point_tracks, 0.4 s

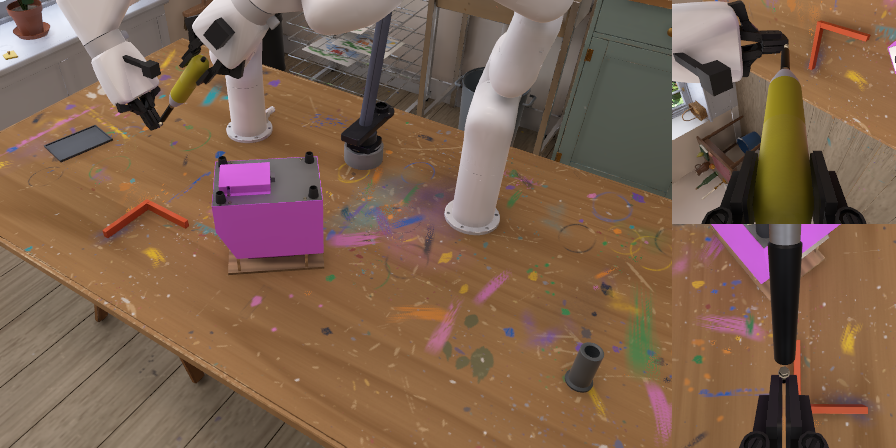R -383 -220 1265, 45 83 34, -55 55 -63, 2. L -242 -282 1088, -67 49 56, 67 72 17, 33. Camera 928, 1 -75 -66
0: (116.8, 63.2, 1.224)
1: (153.6, 114.1, 1.272)
2: (145.8, 118.8, 1.258)
10: (237.6, 18.4, 1.020)
11: (209.4, 75.6, 1.092)
12: (188.1, 52.7, 1.083)

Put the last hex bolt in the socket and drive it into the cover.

0: (117.5, 59.0, 1.212)
1: (154.3, 110.6, 1.259)
2: (146.9, 115.0, 1.247)
10: (238.1, 17.9, 1.019)
11: (202.9, 67.8, 1.088)
12: (195.0, 59.2, 1.085)
